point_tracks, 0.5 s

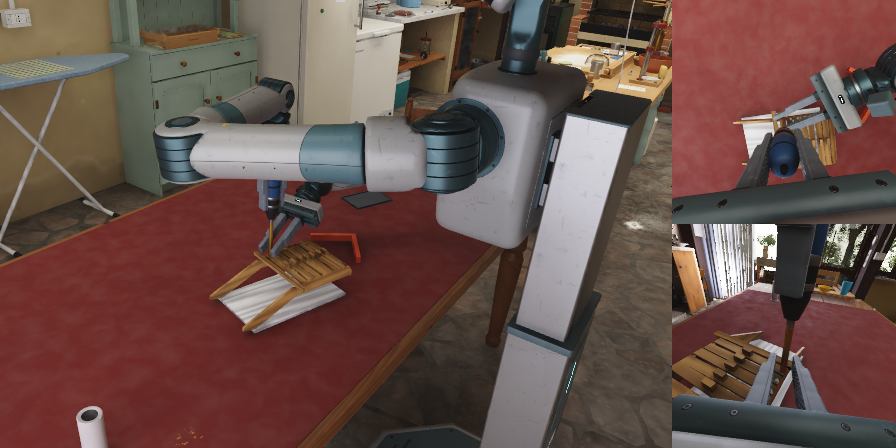R -165 62 1458, -47 70 -54, -87 -27 41, 27. L -153 -52 1404, -8 88 47, 77 -25 59, 36. Camera 1594, 6 -89 -46
0: (292.9, 214.4, 1.523)
1: (276.1, 250.5, 1.448)
2: (260.6, 245.2, 1.468)
10: (272.1, 154.1, 1.348)
11: (280.3, 198.6, 1.421)
12: (260.8, 203.8, 1.388)

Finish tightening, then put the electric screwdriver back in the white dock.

0: (293.4, 215.4, 1.524)
1: (276.8, 251.8, 1.451)
2: (261.2, 246.4, 1.470)
10: (271.4, 156.7, 1.350)
11: (273.6, 202.6, 1.412)
12: (266.6, 204.6, 1.400)
